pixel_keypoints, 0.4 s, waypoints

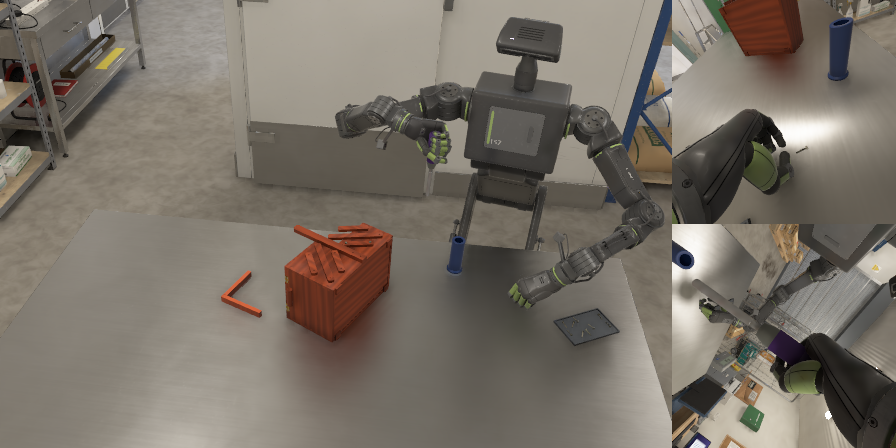R 285 -170 1767, 35 71 -60, 91 -11 41, 0, tips 36 63 103, 20 36 70, 5 35 70, -9 31 65, -21 38 55. L 529 214 1911, -7 59 80, 98 -11 16, 0, tips 17 -35 106, 19 -58 108, 6 -43 75, -10 -40 66, -21 -39 59. Base. Camera 2090, 1 -80 -60

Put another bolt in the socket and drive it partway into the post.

R587359500604402500610402500t499502500i501509488m500509489r499511487l501500501 L696577504684609503681611504t500499501i501500500m500500500r500500500l499500500 B500500500
